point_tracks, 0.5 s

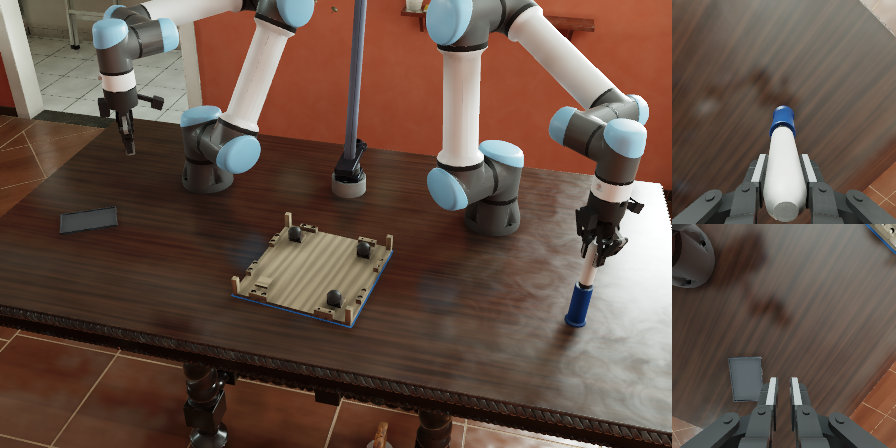R -505 -197 1710, -1 83 55, 27 54 -80, 11. L 546 60 1484, -1 82 57, 40 52 -75, 30. Camera 1075, 1 -83 -56
0: (120.2, 96.8, 1.644)
1: (127.9, 139.7, 1.723)
2: (128.3, 145.4, 1.698)
10: (605.6, 204.1, 1.416)
11: (600.9, 258.2, 1.465)
12: (584.8, 245.0, 1.503)

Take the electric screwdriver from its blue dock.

10: (609.5, 189.0, 1.396)
11: (602.9, 243.1, 1.449)
12: (589.6, 232.6, 1.480)
